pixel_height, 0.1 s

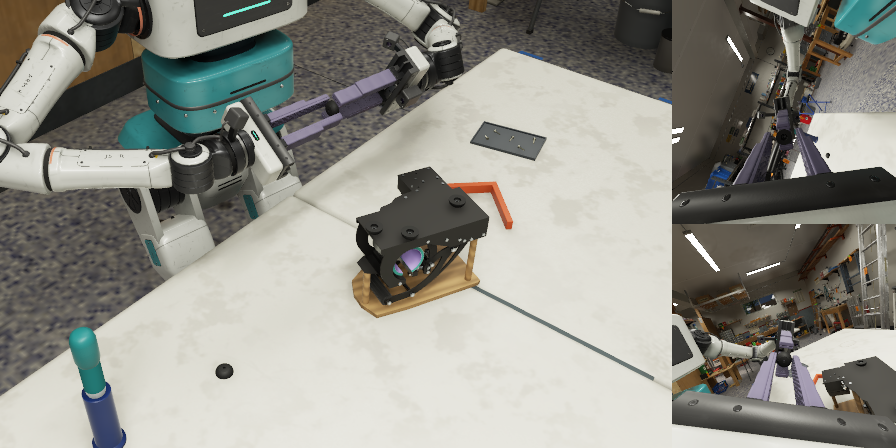R -4 679 1133, 77 -1 64, 56 50 -66, 28. L 11 678 1145, -77 0 -64, -32 87 39, 44. Base. Camera 971, 1 63 78, 100 -2 0

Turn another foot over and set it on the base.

R326110292500500500497 L336106293500500500481 B500500500
